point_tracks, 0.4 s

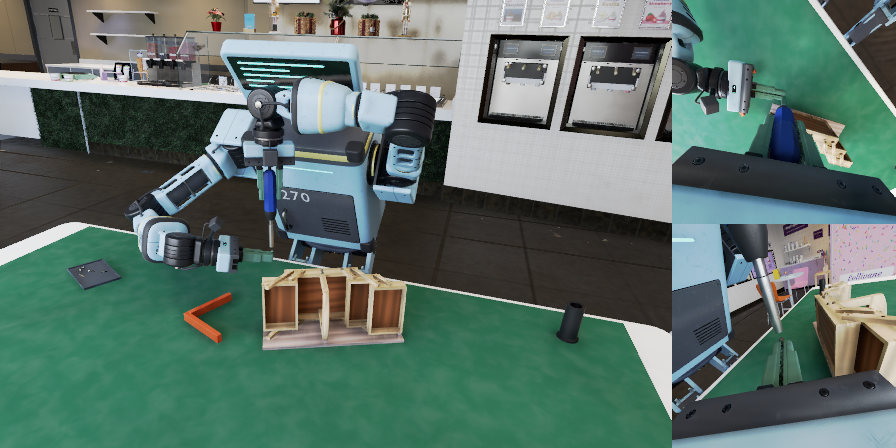R -169 81 1093, 96 10 27, 21 38 -90, 2. L -154 -71 1034, -3 93 38, 98 -5 21, 28. Base. Camera 1386, 3 -93 -38
0: (217.1, 251.5, 1.060)
1: (266.6, 253.6, 1.103)
2: (267.2, 257.5, 1.083)
10: (267.9, 142.0, 0.988)
11: (279.6, 192.5, 1.039)
12: (258.8, 193.3, 1.029)
base: (0.000, 0.000, 0.000)

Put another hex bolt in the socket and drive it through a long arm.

0: (217.1, 251.5, 1.061)
1: (266.6, 253.7, 1.102)
2: (267.2, 257.3, 1.084)
10: (268.0, 146.3, 0.992)
11: (273.6, 196.8, 1.039)
12: (264.9, 197.0, 1.036)
